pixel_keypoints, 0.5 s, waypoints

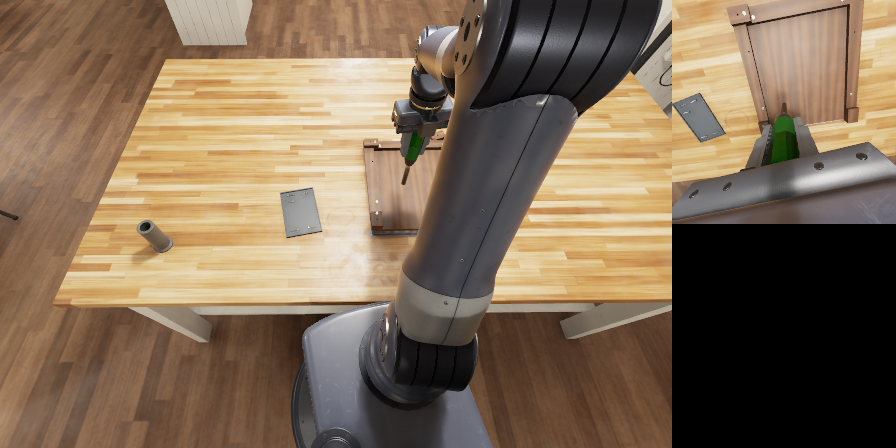R 173 -169 704, 1 52 86, 99 -14 7, 30. Base. Camera 1480, 0 -51 -86

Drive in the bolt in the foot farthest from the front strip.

R559352440544418450554417448 B500500500
